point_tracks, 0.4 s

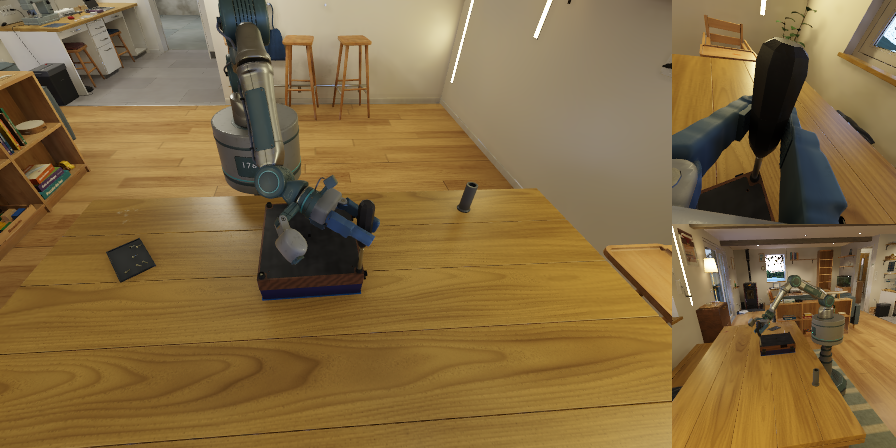R 72 30 683, 85 51 -10, -44 61 -66, 31. Base. Camera 1467, 2 -75 -67
0: (321.6, 209.0, 0.695)
1: (371.7, 229.2, 0.700)
2: (363.1, 243.8, 0.666)
base: (0.000, 0.000, 0.000)

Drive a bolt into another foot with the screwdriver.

0: (321.8, 209.9, 0.697)
1: (369.1, 234.4, 0.692)
2: (365.7, 240.2, 0.678)
